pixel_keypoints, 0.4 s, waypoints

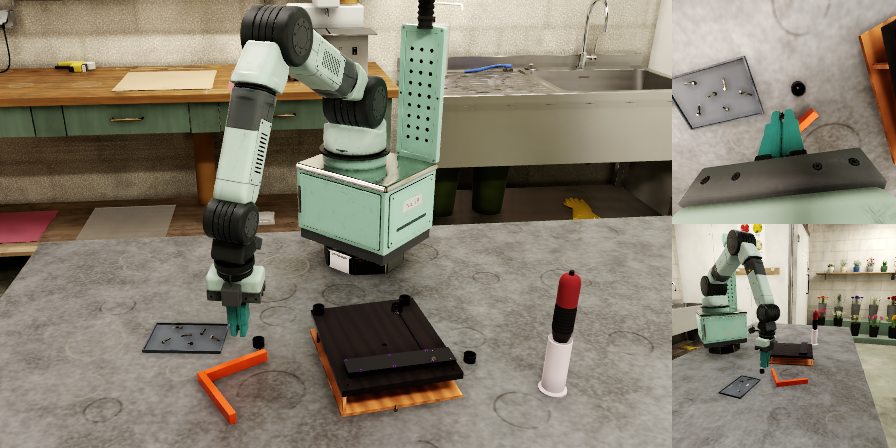R -177 189 1188, -1 87 49, 100 5 -7, 5. Camera 712, 0 -92 -40

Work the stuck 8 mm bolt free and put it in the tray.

R362575527367653527375658523
